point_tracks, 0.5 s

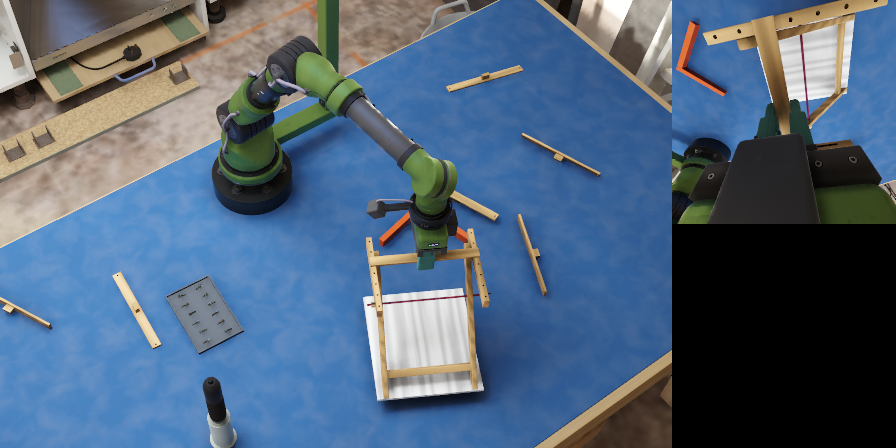R 153 57 1647, 1 58 81, 10 81 -58, 18. Camera 1605, 0 -59 -81
0: (428.3, 215.1, 1.550)
1: (421.6, 247.1, 1.658)
2: (425.0, 265.1, 1.636)

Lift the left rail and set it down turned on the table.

0: (410.1, 201.2, 1.569)
1: (401.9, 238.9, 1.671)
2: (409.3, 246.5, 1.661)
